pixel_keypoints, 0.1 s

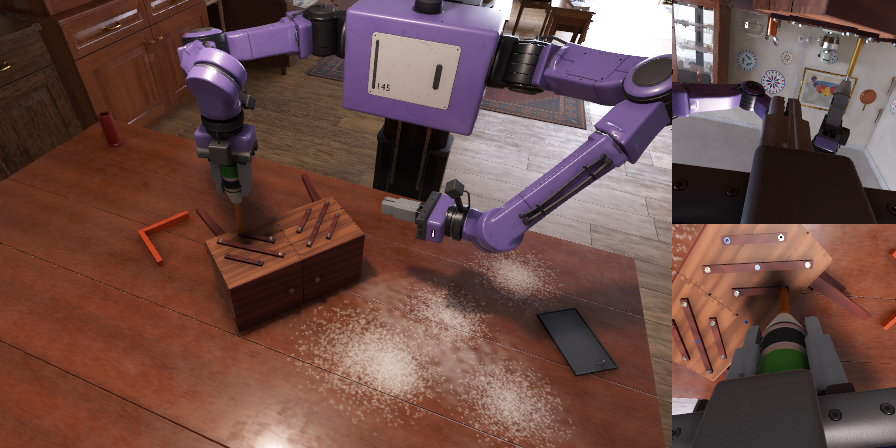R -194 -73 798, -4 73 68, -99 -11 6, 37. L 107 -36 848, -88 -23 42, -47 60 -65, 2. Base. Camera 785, 3 -72 -69

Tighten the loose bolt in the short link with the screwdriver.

R389360502410445502386441502 L610493499549476502553469497 B500500500
